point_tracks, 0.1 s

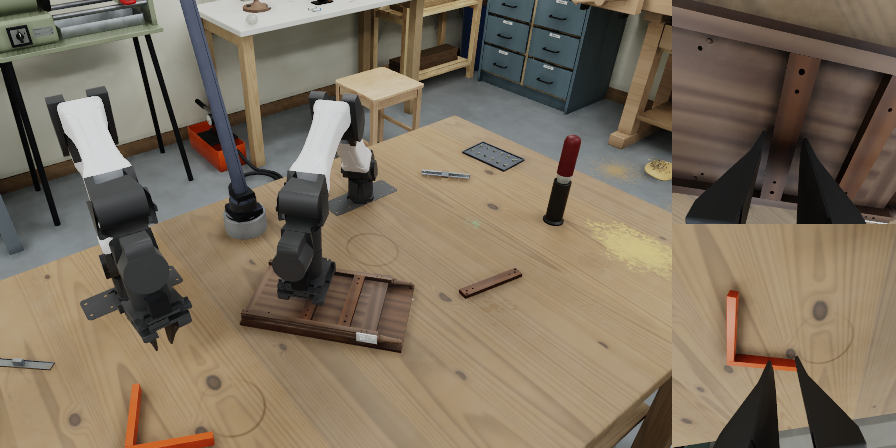R -277 185 897, 19 91 37, 81 -36 46, 22. L -42 134 1117, 1 82 58, 97 13 -20, 35. Camera 782, -2 -82 -58
0: (136.5, 273.3, 0.852)
1: (147.9, 345.3, 0.888)
2: (172.9, 333.5, 0.907)
10: (312.1, 242.2, 1.048)
11: (327.3, 292.7, 1.112)
12: (300.7, 288.3, 1.123)

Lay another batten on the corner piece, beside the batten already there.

0: (135.5, 271.8, 0.852)
1: (146.7, 344.7, 0.886)
2: (174.3, 331.0, 0.908)
10: (312.1, 242.7, 1.048)
11: (326.6, 293.1, 1.112)
12: (301.2, 288.8, 1.123)
